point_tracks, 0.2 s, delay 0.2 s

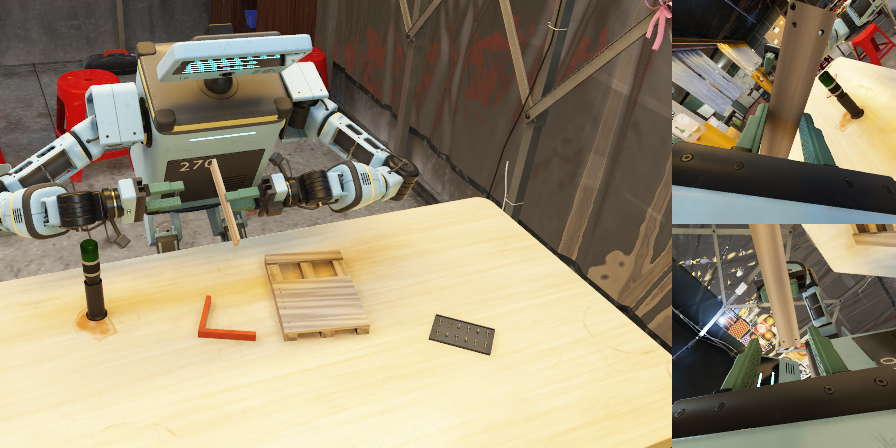R -345 -64 1593, 90 -16 40, -28 47 84, 56. L -235 -48 1623, -90 17 -39, -28 46 84, 38. Base. Camera 1150, 9 -84 -54
0: (118.9, 201.8, 1.546)
1: (177.3, 184.4, 1.561)
2: (173.8, 202.0, 1.625)
10: (279.1, 192.9, 1.670)
11: (226.1, 207.3, 1.647)
12: (230.3, 194.7, 1.599)
base: (0.000, 0.000, 0.000)

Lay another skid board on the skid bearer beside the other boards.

0: (119.0, 201.7, 1.546)
1: (177.3, 184.3, 1.561)
2: (173.8, 201.9, 1.625)
10: (277.7, 192.8, 1.668)
11: (225.0, 206.0, 1.641)
12: (228.6, 195.4, 1.600)
